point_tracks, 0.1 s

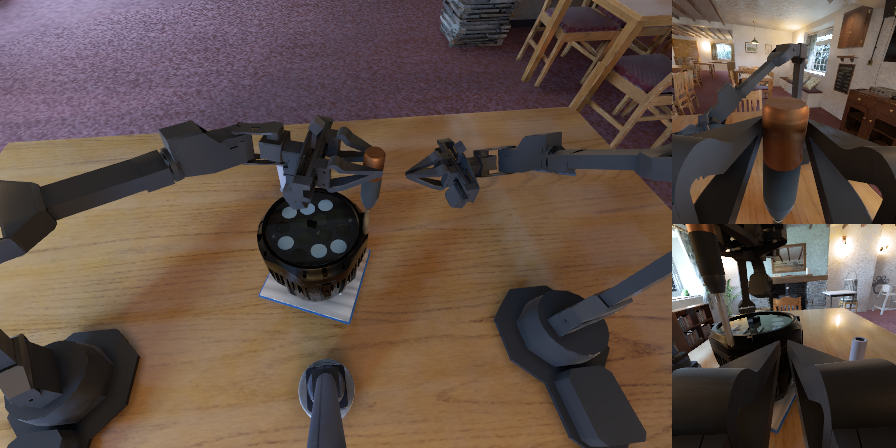R 150 -96 613, -98 17 -5, -17 -79 59, 6. L 56 -84 445, 98 18 -8, -20 79 -58, 30. Head -6 54. Camera 659, 0 -59 -81
0: (468.8, 165.0, 0.619)
1: (412.7, 179.0, 0.605)
2: (408.7, 169.9, 0.620)
10: (293.4, 151.4, 0.455)
11: (371.9, 177.4, 0.430)
12: (376.2, 153.4, 0.459)
head: (-0.104, 0.942)

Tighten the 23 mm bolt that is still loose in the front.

0: (468.7, 165.0, 0.619)
1: (412.7, 179.1, 0.605)
2: (408.6, 169.9, 0.621)
10: (294.1, 152.5, 0.457)
11: (372.4, 177.5, 0.434)
12: (376.3, 156.0, 0.460)
